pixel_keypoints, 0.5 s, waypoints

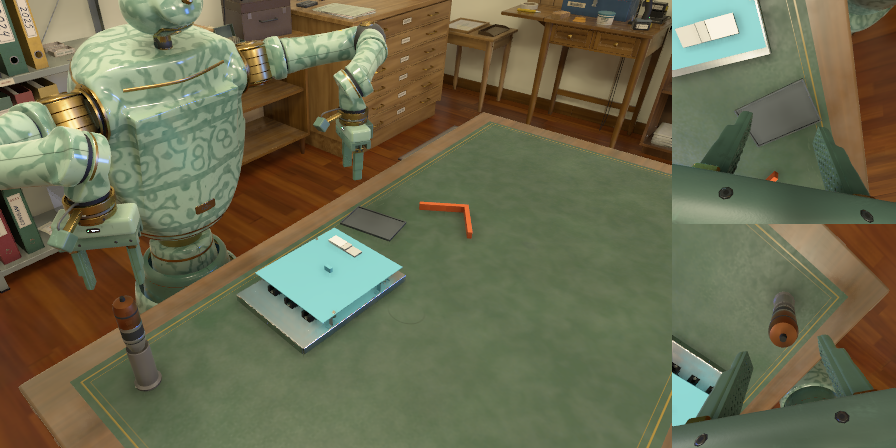R -347 84 811, 1 83 56, -99 10 -13, 64. L 39 -135 1244, 1 82 57, -32 -54 78, 60. Base. Camera 775, -1 -82 -57

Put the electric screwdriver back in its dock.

R259478496307570497251579497 L516346500
